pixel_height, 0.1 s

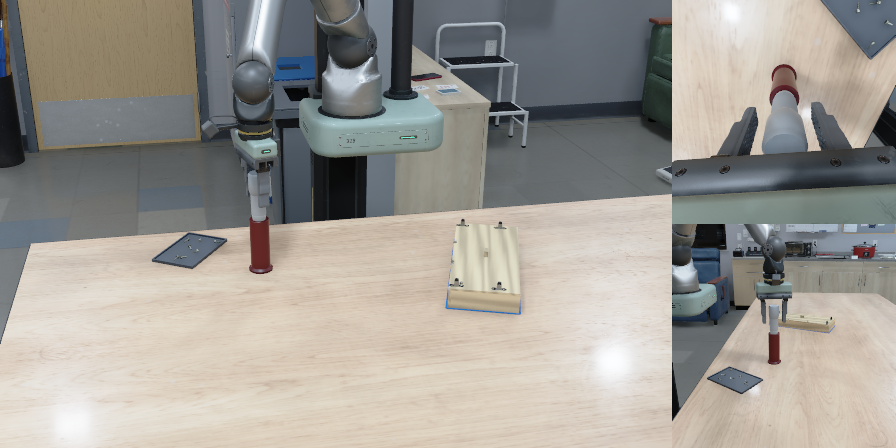R -153 612 1575, 0 100 0, -42 0 91, 56. Base. Camera 771, 0 39 92, 100 0 0

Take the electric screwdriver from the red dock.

R257200147500500500500
